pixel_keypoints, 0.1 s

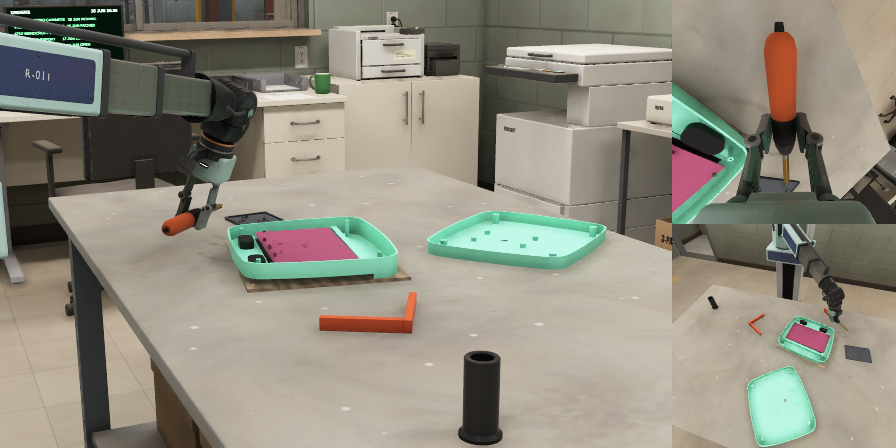R -264 -14 1795, -35 88 33, -88 -43 22, 30. Base. Camera 473, -1 -97 -23

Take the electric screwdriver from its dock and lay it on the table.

R356398510349492509339487503 B500500500
